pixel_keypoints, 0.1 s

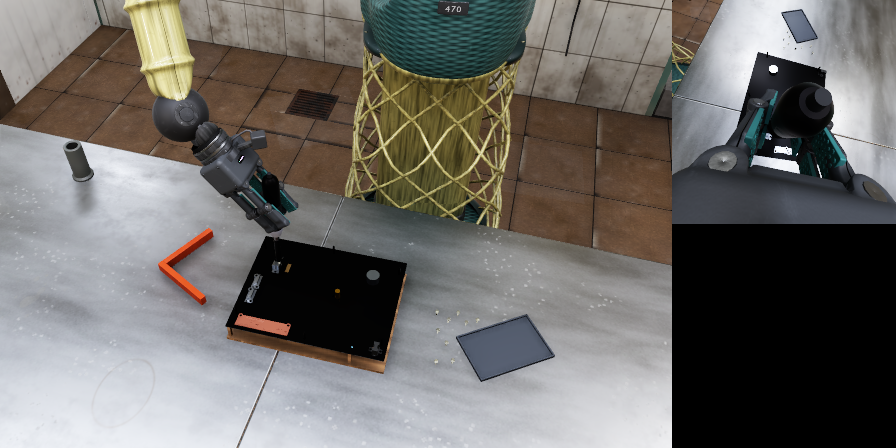R -101 -19 1107, 62 67 42, -31 69 -65, 29. Base. Camera 1762, 0 -69 -73

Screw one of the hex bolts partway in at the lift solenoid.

R388417508438482501433494518 B500500500
